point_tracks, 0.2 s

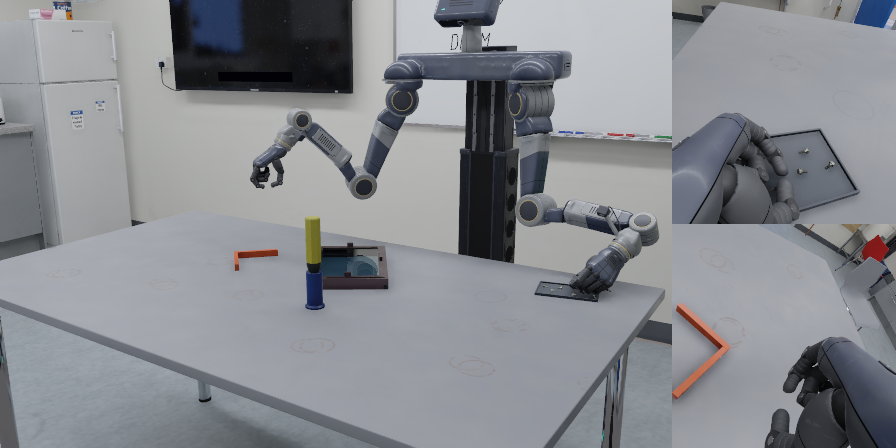R -211 -108 2148, 3 97 24, -95 10 -30, 8, tips 17 30 107, 18 63 108, 7 43 74, -10 40 66, -21 39 60. L 590 157 1748, -63 62 47, 42 -23 88, 0, tips 17 -36 106, 19 -55 108, 7 -45 66, -10 -42 59, -21 -41 53. Base. Camera 602, -2 -97 -24
0: (264.8, 149.5, 2.118)
1: (271.2, 187.7, 2.152)
2: (262.3, 188.5, 2.143)
3: (0.017, 0.030, 0.107)
4: (0.018, 0.063, 0.108)
5: (0.007, 0.043, 0.074)
6: (-0.010, 0.040, 0.066)
7: (-0.021, 0.039, 0.060)
10: (607.7, 256.7, 1.692)
11: (569.5, 283.8, 1.757)
12: (568.5, 286.3, 1.740)
13: (0.017, -0.036, 0.106)
14: (0.019, -0.055, 0.108)
15: (0.007, -0.045, 0.066)
16: (-0.010, -0.042, 0.059)
17: (-0.021, -0.041, 0.053)
base: (0.000, 0.000, 0.000)

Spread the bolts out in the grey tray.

0: (264.9, 149.5, 2.118)
1: (271.3, 187.7, 2.152)
2: (262.4, 188.5, 2.143)
10: (608.0, 258.0, 1.693)
11: (569.6, 284.6, 1.760)
12: (568.5, 287.6, 1.739)
13: (0.017, -0.033, 0.106)
14: (0.018, -0.059, 0.108)
16: (-0.010, -0.041, 0.060)
17: (-0.021, -0.041, 0.054)
